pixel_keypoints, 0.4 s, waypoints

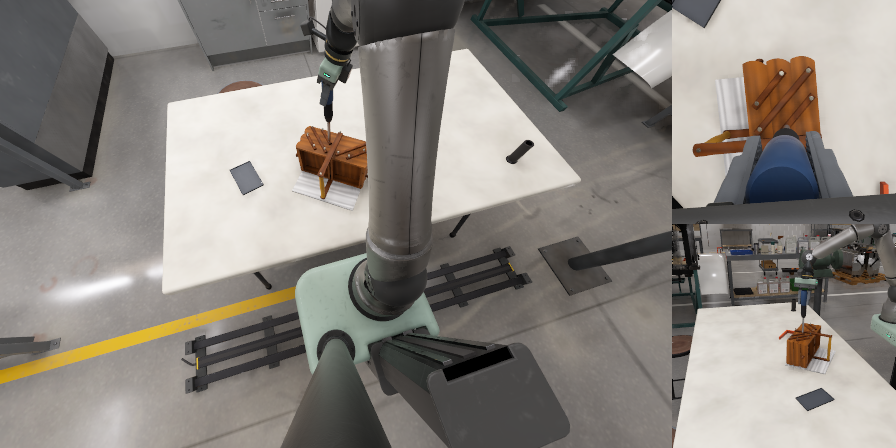R -29 -382 672, -25 31 92, 35 -85 38, 34. Base. Camera 799, 0 -40 -91

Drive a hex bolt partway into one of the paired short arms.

R498251498486317502492302496 B500500500
